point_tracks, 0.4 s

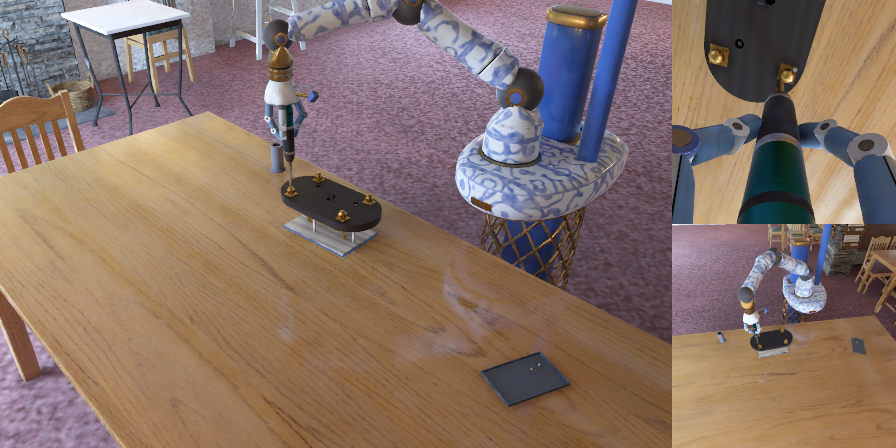R -132 -229 1582, 2 85 52, -84 30 -46, 19, tips 0 -26 145, 12 11 145, -7 7 145. Base. Camera 933, 0 -84 -54
0: (280.7, 88.5, 1.519)
1: (290.3, 131.9, 1.591)
2: (277.0, 135.4, 1.573)
3: (0.000, -0.026, 0.145)
4: (0.012, 0.011, 0.145)
5: (-0.007, 0.007, 0.145)
base: (0.000, 0.000, 0.000)

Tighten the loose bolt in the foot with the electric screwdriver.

0: (281.3, 90.2, 1.523)
1: (291.2, 133.3, 1.595)
2: (277.3, 137.0, 1.576)
3: (0.000, 0.003, 0.129)
4: (-0.020, -0.012, 0.115)
5: (0.024, -0.014, 0.114)
